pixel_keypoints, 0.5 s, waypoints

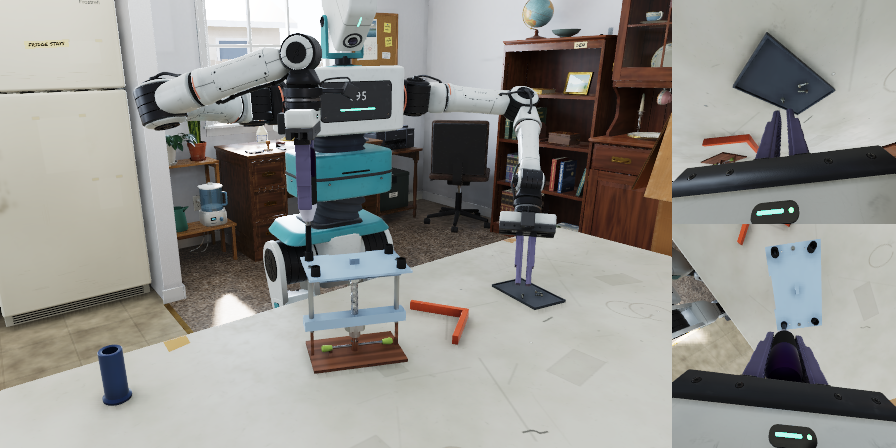R -55 -45 951, 2 96 29, -7 29 -96, 37. L 448 134 1227, -17 94 -30, 95 7 -31, 11. Base. Camera 542, -2 -96 -29

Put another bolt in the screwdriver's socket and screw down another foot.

R468370501472462497468472507 L688512500 B500500500
